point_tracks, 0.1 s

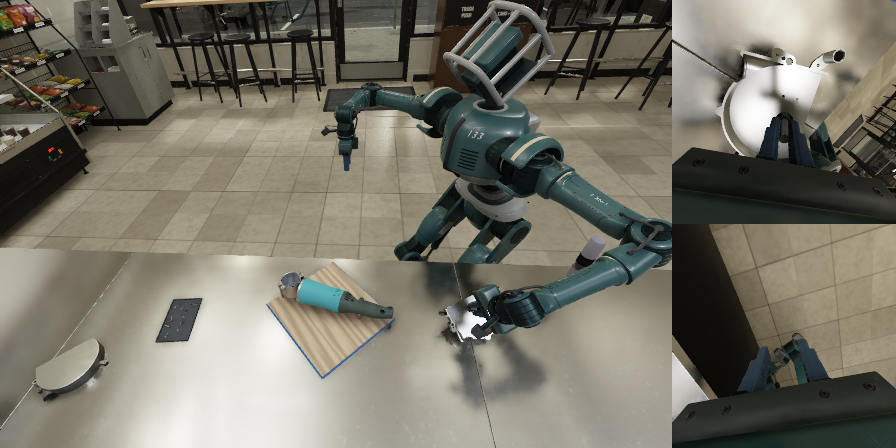R 46 -239 1291, 6 74 67, 14 -67 73, 40. L 385 233 885, -7 25 97, -41 -89 20, 13. Base. Camera 1618, -6 -74 -67
0: (345.1, 136.1, 1.211)
1: (345.6, 167.6, 1.269)
2: (347.2, 159.7, 1.313)
10: (499.1, 308.0, 0.769)
11: (471.6, 301.9, 0.888)
12: (477.5, 313.2, 0.882)
base: (0.000, 0.000, 0.000)

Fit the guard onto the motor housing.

0: (345.1, 136.0, 1.211)
1: (345.6, 167.6, 1.270)
2: (347.2, 159.6, 1.313)
10: (501.5, 302.0, 0.754)
11: (474.2, 298.5, 0.872)
12: (478.0, 305.8, 0.868)
